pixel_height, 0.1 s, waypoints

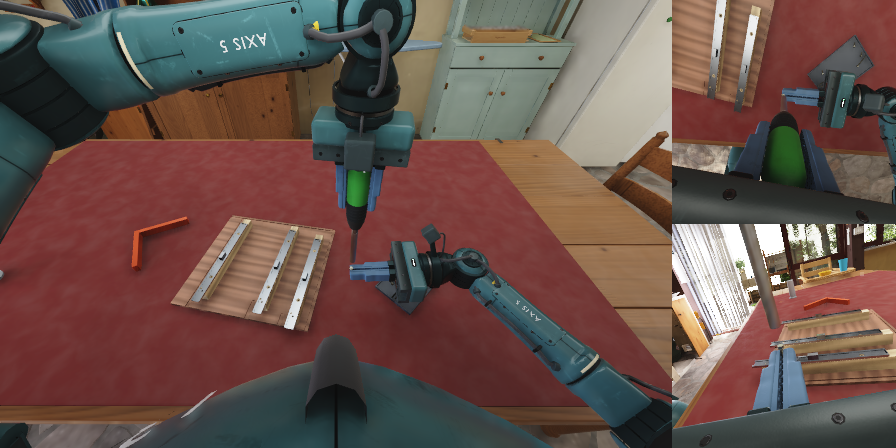R 39 420 289, -100 7 1, 1 0 100, 2. L 31 238 289, 0 100 1, 99 0 -15, 31. Base. Head 0 45. Camera 530, 0 71 71, 100 0 0

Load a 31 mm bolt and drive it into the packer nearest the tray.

R355271110499500499499 L355207276500500500470 B500500500 E501500
